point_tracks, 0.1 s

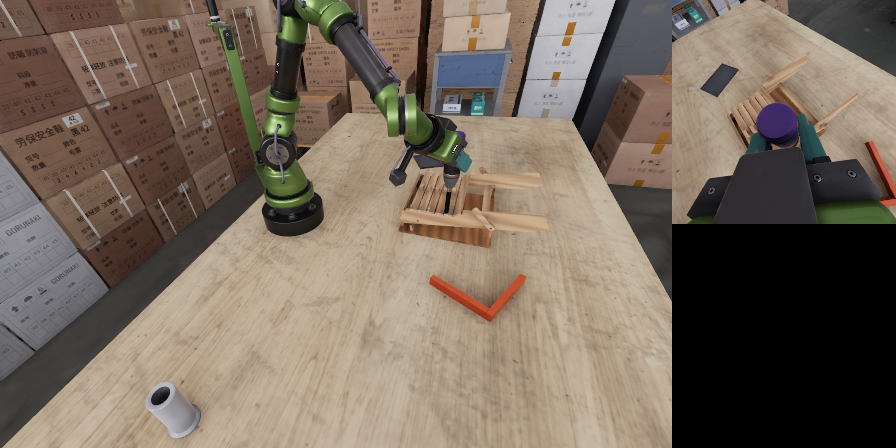R 250 -133 647, 67 18 72, 61 43 -67, 39. Camera 504, -10 -80 -60
0: (428.2, 138.3, 0.561)
1: (442.2, 155.8, 0.667)
2: (466.4, 164.0, 0.628)

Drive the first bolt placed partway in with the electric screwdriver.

0: (428.0, 139.3, 0.562)
1: (449.5, 159.4, 0.656)
2: (457.9, 162.3, 0.642)
